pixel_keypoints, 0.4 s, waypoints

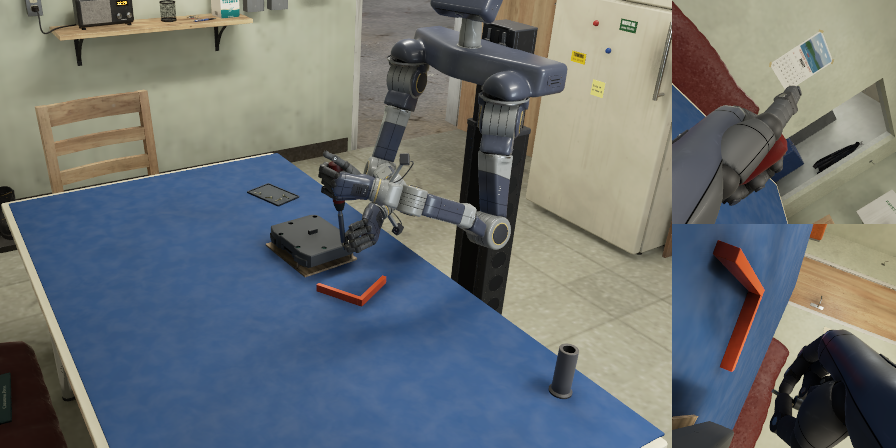R 14 58 1810, -90 44 -7, 28 43 -86, 0, tips 17 39 107, 19 52 108, 6 44 69, -10 41 61, -22 40 55. L -30 -151 1747, -68 -52 52, 70 -22 68, 0, tips 68 -94 79, 22 -47 90, 5 -37 81, -11 -31 68, -28 -39 73. Base. Camera 1728, 2 -89 -45

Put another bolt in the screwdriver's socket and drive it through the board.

R546502500t501511494i503488491m500500500r500500500l500500500 L520442500491406501483409498t496499502i500501496m500499494r500497497l500500497 B500499500
